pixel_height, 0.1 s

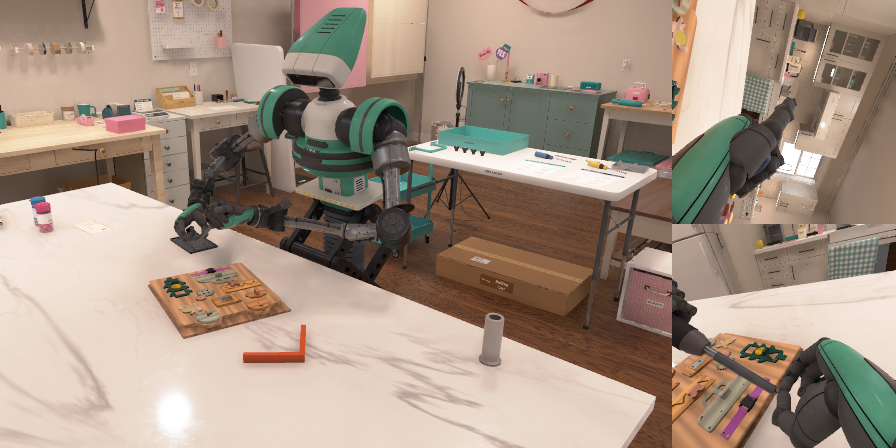R -389 632 1601, 47 64 -61, -75 -8 -66, 0, tips 18 39 106, 19 52 108, 7 44 65, -10 42 58, -22 41 53. L -331 458 1489, -75 -66 -1, 37 -43 83, 0, tips 66 -95 79, 22 -38 75, 5 -37 75, -11 -32 69, -28 -41 73. Base. Camera 713, 1 34 94, 100 -2 0

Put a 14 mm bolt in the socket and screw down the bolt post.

R197241081500500500500t501503499i501497498m500500500r500500500l500500500 L206195256501499500500t498500500i500499495m501498494r500497495l500499499
